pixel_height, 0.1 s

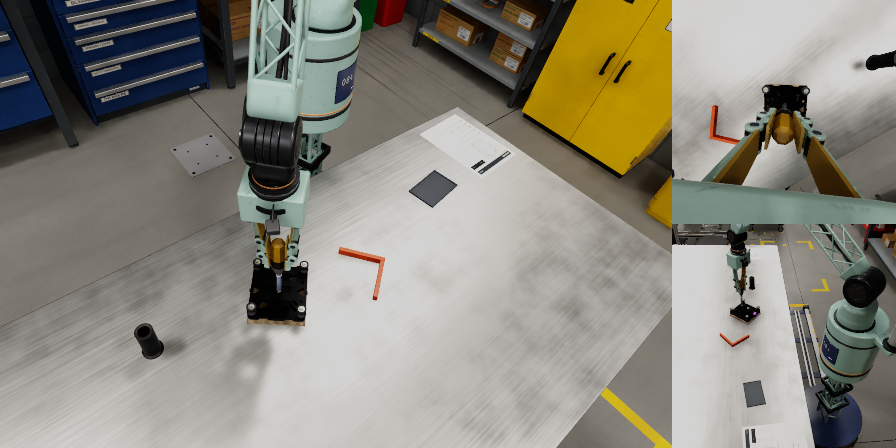R -51 802 567, 2 100 2, -99 2 11, 32. Base. Camera 1011, 7 76 64, 100 -9 0

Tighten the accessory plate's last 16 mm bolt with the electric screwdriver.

R277258205500500500468
